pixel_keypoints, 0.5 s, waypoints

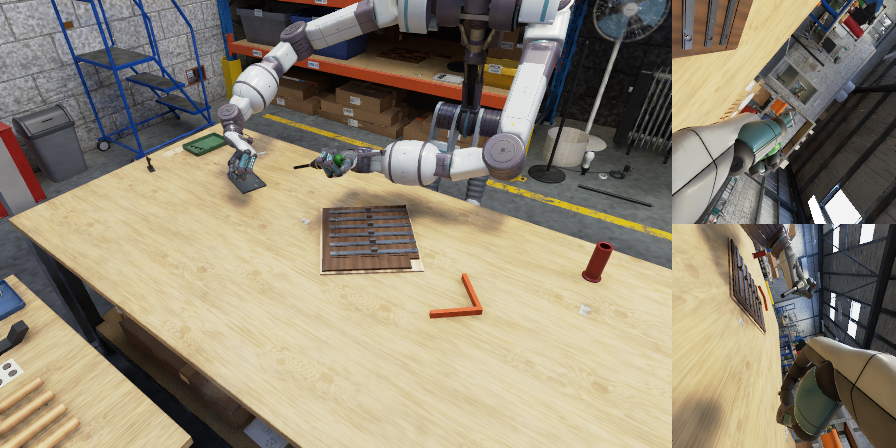R -333 -143 1427, -26 96 -14, 71 9 -70, 0, tips 23 50 133, 28 65 135, 9 55 83. L -33 -230 1222, -45 -52 -72, 35 -85 39, 0, tips 86 -117 98, 31 -58 102, 7 -52 93. Base. Camera 844, -3 -80 -60

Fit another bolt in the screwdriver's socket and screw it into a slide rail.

R409383490394432496395433494t501502499i500499499m500500500 L506417499489374499486382499t498499500i500499498m501499497 B500500500
